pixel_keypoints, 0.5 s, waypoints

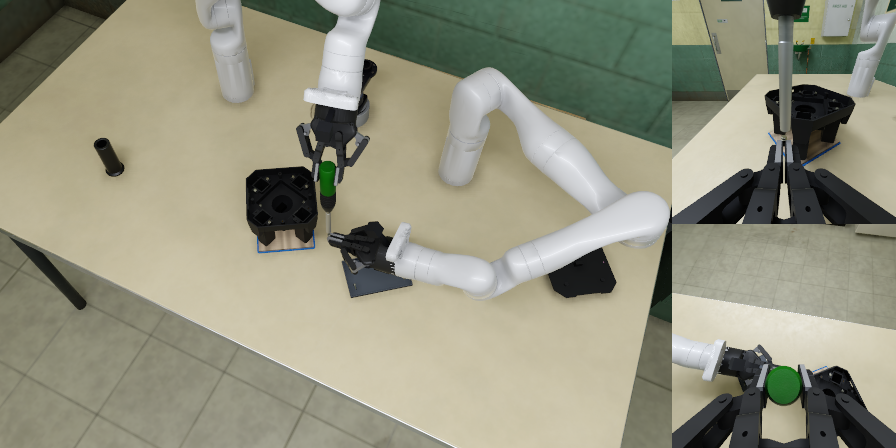R -15 -99 1071, -13 88 46, -97 -22 14, 31. L 7 37 1262, -88 -24 41, 43 -77 47, 2. Camera 1987, 1 -52 -85

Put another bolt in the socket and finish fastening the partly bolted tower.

R500323499496420501486416497 L551543499503518498500525500
